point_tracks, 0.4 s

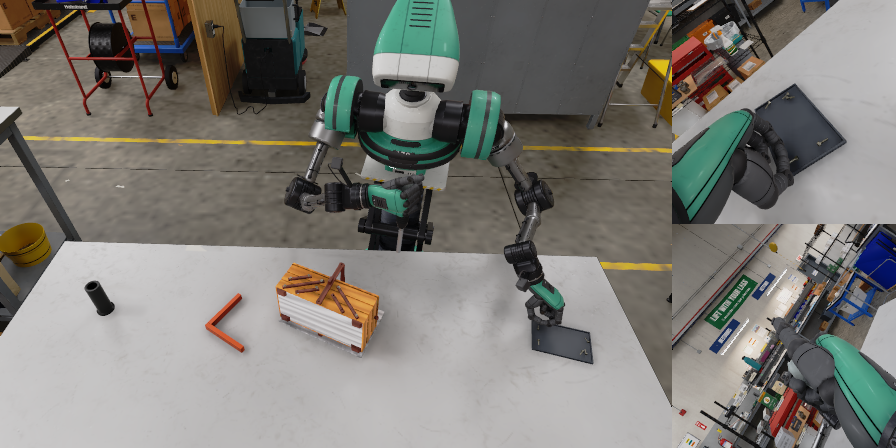R 206 -103 1012, 88 -45 14, 39 55 -74, 0, tips 67 95 79, 22 33 70, 5 30 60, -11 28 56, -27 35 67. L 551 271 1218, -7 84 54, -92 -26 29, 0, tips 18 -43 106, 19 -52 107, 7 -45 63, -10 -43 56, -22 -41 51. Base. Camera 1053, -1 -73 -69
0: (380.2, 200.6, 0.995)
1: (424.2, 175.1, 1.019)
2: (429.0, 179.2, 1.004)
3: (0.067, 0.095, 0.079)
4: (0.022, 0.033, 0.070)
5: (0.005, 0.030, 0.060)
6: (-0.011, 0.028, 0.056)
7: (-0.027, 0.035, 0.067)
10: (552.9, 289.1, 1.154)
11: (534.4, 321.7, 1.221)
12: (542.2, 324.1, 1.215)
13: (0.018, -0.043, 0.106)
14: (0.019, -0.052, 0.107)
15: (0.007, -0.045, 0.063)
16: (-0.010, -0.043, 0.056)
17: (-0.022, -0.041, 0.051)
base: (0.000, 0.000, 0.000)

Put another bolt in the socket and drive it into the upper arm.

0: (380.2, 200.1, 0.995)
1: (424.3, 174.8, 1.019)
2: (429.1, 179.0, 1.004)
3: (0.064, 0.096, 0.080)
4: (0.022, 0.035, 0.064)
5: (0.005, 0.032, 0.058)
6: (-0.011, 0.029, 0.051)
7: (-0.027, 0.036, 0.064)
10: (550.6, 293.0, 1.161)
11: (532.6, 325.4, 1.227)
12: (540.3, 327.6, 1.222)
13: (0.022, -0.066, 0.088)
14: (0.024, -0.031, 0.091)
15: (0.007, -0.044, 0.063)
17: (-0.021, -0.041, 0.051)
